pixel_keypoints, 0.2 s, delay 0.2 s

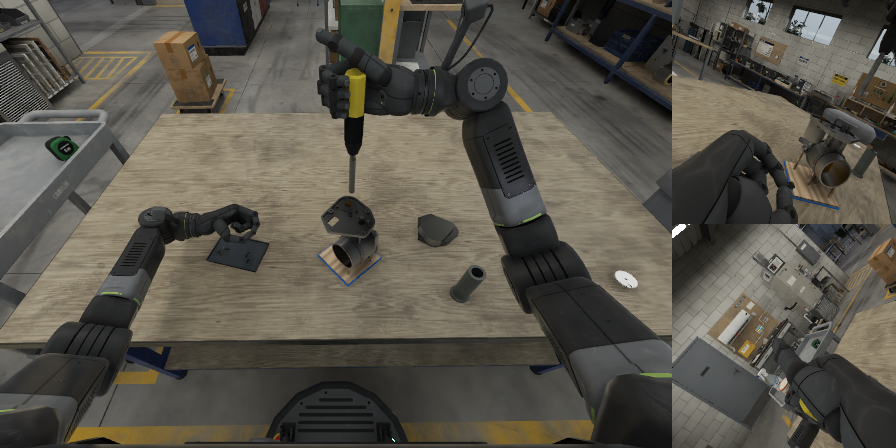R -23 -176 368, -82 46 -34, -58 -62 53, 0, tips 66 95 80, 22 47 75, 5 45 76, -12 45 76, -29 48 75. L -197 28 667, 83 56 5, -51 78 -35, 0, tips 18 -40 105, 19 -54 107, 7 -45 63, -11 -43 56, -22 -42 51. Base. Head 0 50. Camera 1410, 0 -63 -78

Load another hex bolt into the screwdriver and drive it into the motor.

R496268476426308475419299476t499500501i500500497m500500495r500500497l500499498 L392493495436512454439502459t500495497i501504499m500500501r500500500l500500500 B500500500
